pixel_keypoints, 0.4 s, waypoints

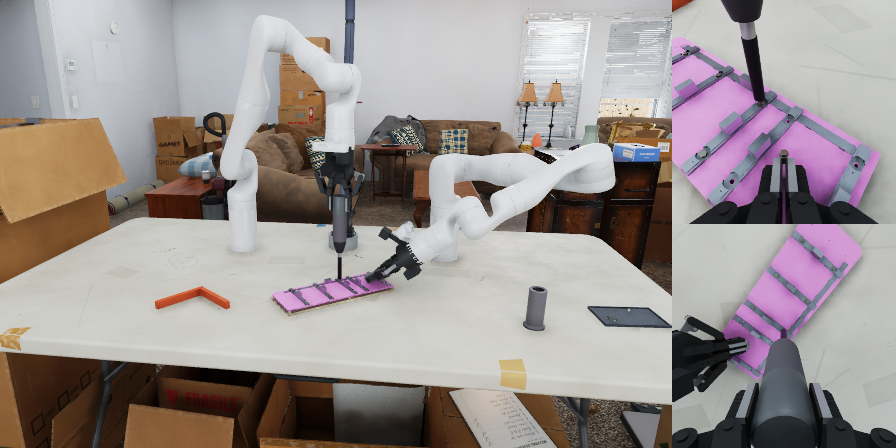R 10 -58 1281, 0 96 28, -92 -11 37, 37. L 102 140 1325, -73 50 46, 39 -26 89, 2. Camera 542, 0 -96 -28

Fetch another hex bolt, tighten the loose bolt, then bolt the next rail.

R503399502506468507499467496 L572547501538577498535579504
